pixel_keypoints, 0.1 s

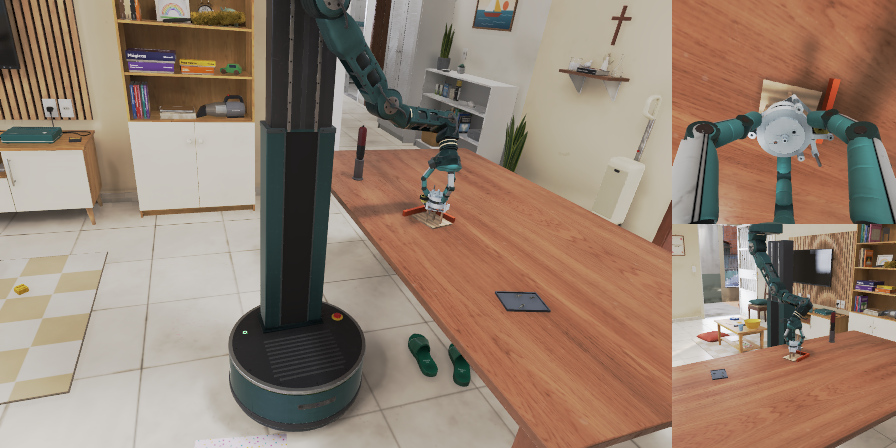R 354 -102 1465, -13 90 42, -23 -43 87, 60, tips 0 -38 152, 34 19 152, -33 19 152. Base. Camera 627, 8 -90 -44

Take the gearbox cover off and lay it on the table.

R609405500605459504597449496t500517495i480485492m519485492 B500500500
